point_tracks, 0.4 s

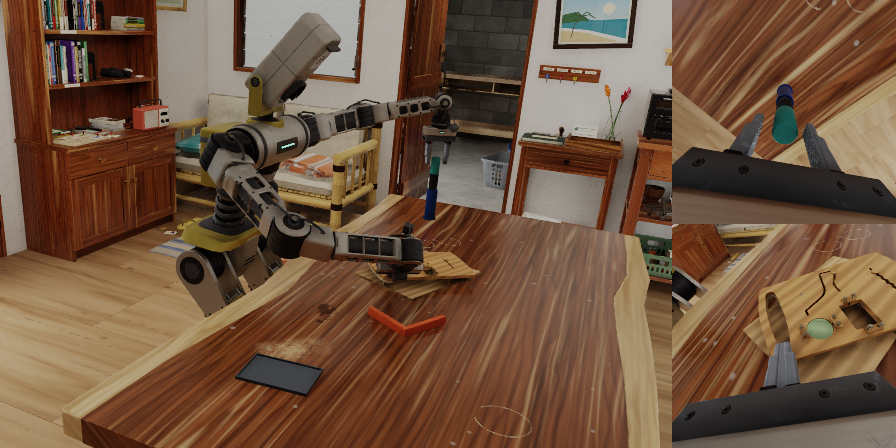R 146 127 1630, -13 29 95, 99 2 13, 0. L 359 -228 2197, -6 95 32, -98 1 -20, 56. Base. Camera 669, 6 -95 -31
0: (400.3, 260.1, 1.517)
1: (386.3, 270.5, 1.629)
2: (393.6, 270.6, 1.632)
10: (438.9, 126.2, 2.159)
11: (425.2, 159.4, 2.189)
12: (445.2, 159.7, 2.204)
base: (0.000, 0.000, 0.000)

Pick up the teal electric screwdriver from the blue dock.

0: (400.3, 260.7, 1.518)
1: (386.3, 271.1, 1.631)
2: (393.7, 271.2, 1.633)
10: (437.1, 140.5, 2.175)
11: (423.5, 173.3, 2.205)
12: (443.4, 173.5, 2.220)
